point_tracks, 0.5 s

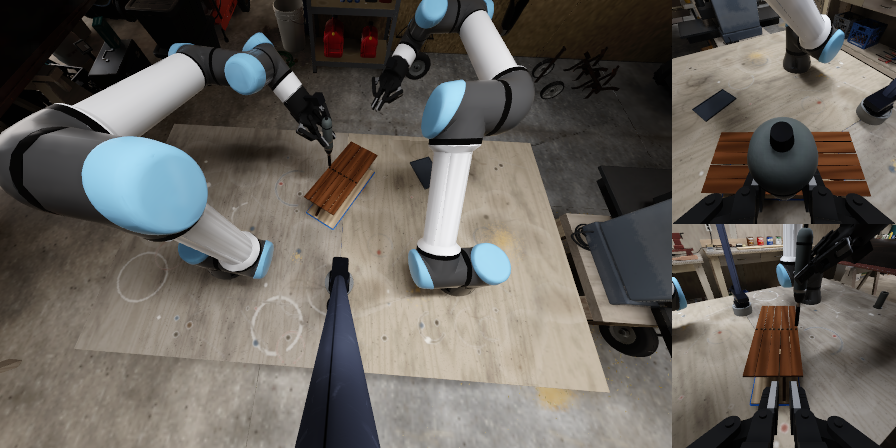R 153 -440 818, -49 85 19, -83 -52 21, 10. L -32 -278 711, 62 63 47, -56 78 -30, 31. Camera 839, 0 -37 -93
0: (394.7, 70.4, 0.796)
1: (380.5, 104.2, 0.815)
2: (373.4, 100.8, 0.822)
10: (298.7, 102.3, 0.655)
11: (320.4, 140.9, 0.704)
12: (329.6, 130.3, 0.719)

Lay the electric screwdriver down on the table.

0: (394.7, 70.3, 0.796)
1: (380.6, 104.2, 0.815)
2: (373.5, 100.8, 0.822)
10: (297.0, 101.4, 0.653)
11: (318.1, 138.8, 0.718)
12: (322.9, 132.8, 0.730)
